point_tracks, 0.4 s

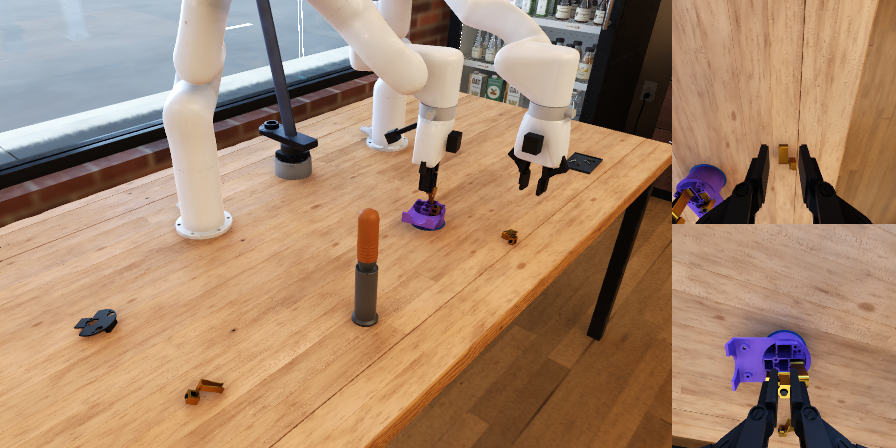R 204 -98 1212, -3 85 53, 46 -46 76, 12. L 430 -94 1195, 0 86 51, 73 35 -59, 31. Camera 645, 0 -86 -51
0: (434.1, 127.3, 1.148)
1: (424.9, 181.3, 1.200)
2: (429.7, 175.6, 1.224)
10: (543.4, 127.5, 1.133)
11: (543.8, 183.5, 1.180)
12: (521.7, 176.3, 1.210)

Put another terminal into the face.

0: (433.7, 131.9, 1.153)
1: (425.4, 184.3, 1.209)
2: (428.4, 180.7, 1.224)
10: (543.4, 127.6, 1.133)
11: (543.8, 183.5, 1.180)
12: (521.7, 176.3, 1.210)
